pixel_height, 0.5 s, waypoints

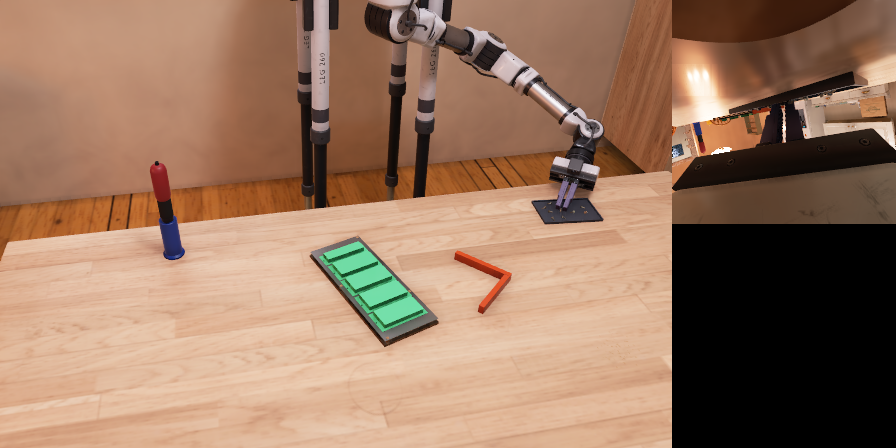R 569 877 1281, -43 47 -77, 87 0 -48, 6. Base. Camera 894, 0 59 81, 100 0 0

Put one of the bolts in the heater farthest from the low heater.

R559195060506503497494 B500500500
